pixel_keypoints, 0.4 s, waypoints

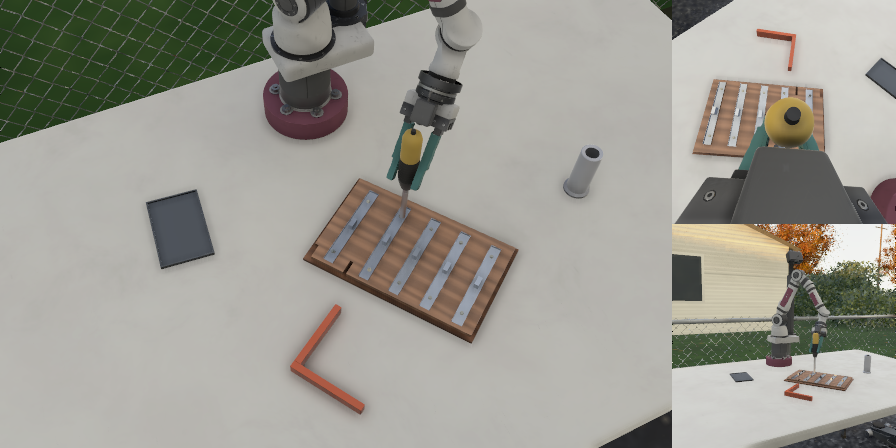R 113 -76 1165, -30 88 35, -87 -41 28, 32. Camera 1071, 0 -56 -83

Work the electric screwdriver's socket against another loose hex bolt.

R592327500571433504561426496
